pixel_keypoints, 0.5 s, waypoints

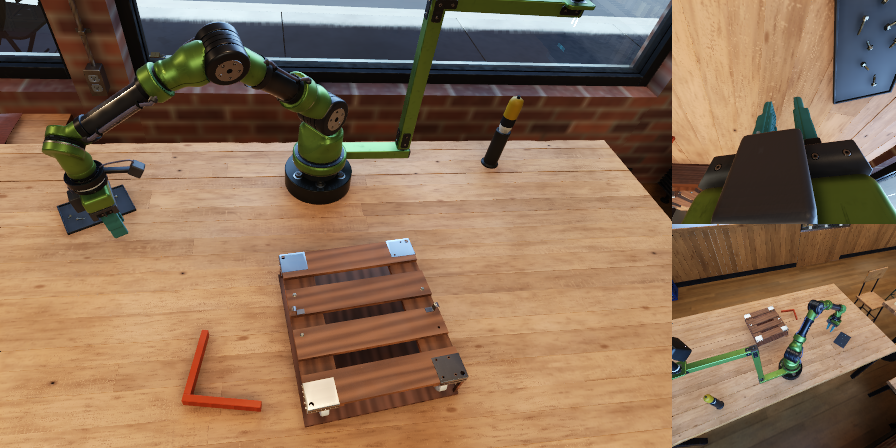R -457 2 915, 2 64 77, -50 -66 56, 28. Camera 778, 8 -67 -74

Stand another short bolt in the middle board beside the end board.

R221411566263470570251458562
